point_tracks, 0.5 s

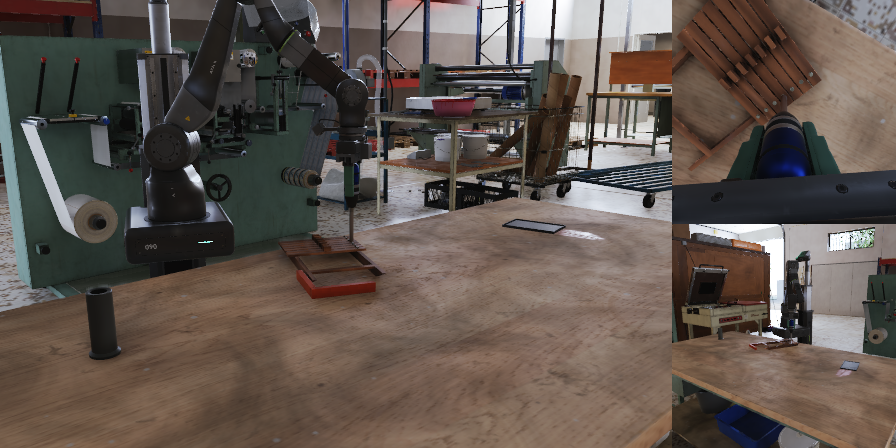R 39 -82 1507, 1 97 23, 32 -22 92, 36. Base. Camera 420, -1 -97 -23
0: (351.2, 138.9, 1.479)
1: (347.8, 190.9, 1.481)
2: (354.7, 187.0, 1.532)
base: (0.000, 0.000, 0.000)

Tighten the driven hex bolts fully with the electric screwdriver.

0: (350.9, 143.0, 1.482)
1: (348.1, 194.6, 1.488)
2: (353.8, 191.2, 1.530)
